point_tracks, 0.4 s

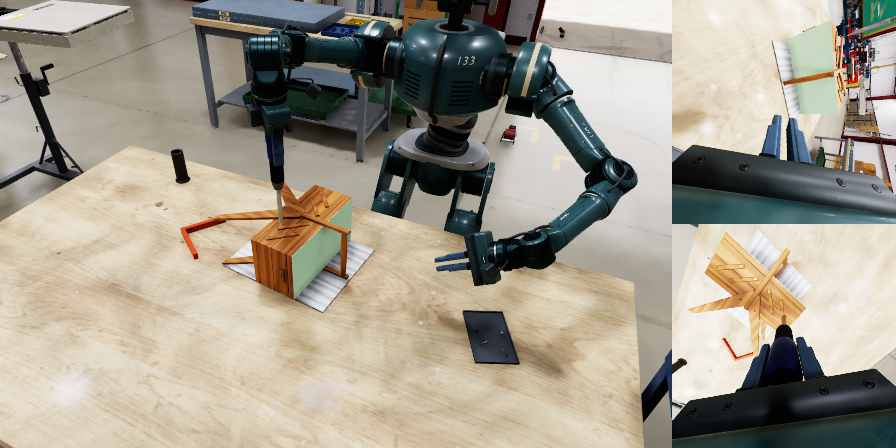R -126 -143 969, 0 78 62, 39 57 -72, 35. L 242 91 1069, -79 18 58, -19 -98 4, 9. Base. Camera 860, 1 -79 -61
0: (269.5, 98.8, 0.895)
1: (270.4, 147.8, 0.989)
2: (278.3, 160.0, 0.950)
10: (492.7, 255.6, 1.000)
11: (439.4, 256.5, 1.070)
12: (442.0, 269.0, 1.069)
base: (0.000, 0.000, 0.000)

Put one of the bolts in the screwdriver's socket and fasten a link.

0: (252.8, 104.6, 0.900)
1: (256.4, 156.6, 0.982)
2: (260.4, 161.1, 0.968)
10: (494.1, 257.4, 0.992)
11: (441.4, 263.1, 1.064)
12: (446.5, 274.6, 1.068)
